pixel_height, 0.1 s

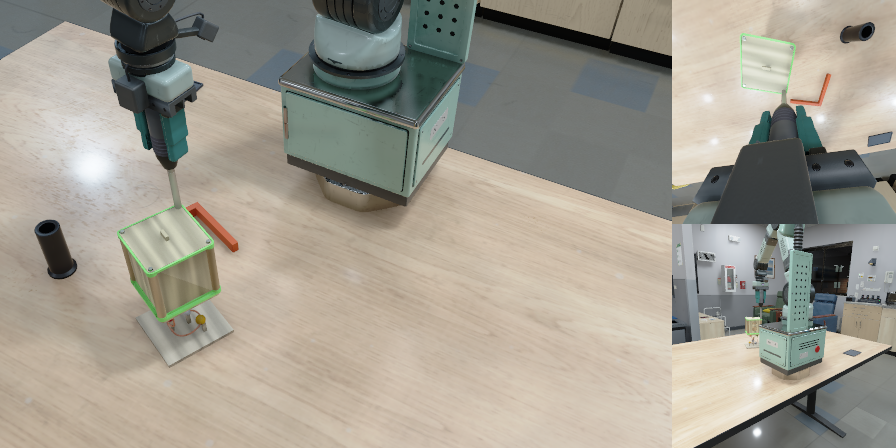R -218 577 741, 0 100 0, -84 0 54, 34. Camera 893, 1 70 72, 100 -1 0

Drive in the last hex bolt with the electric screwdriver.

R163140319500500500466
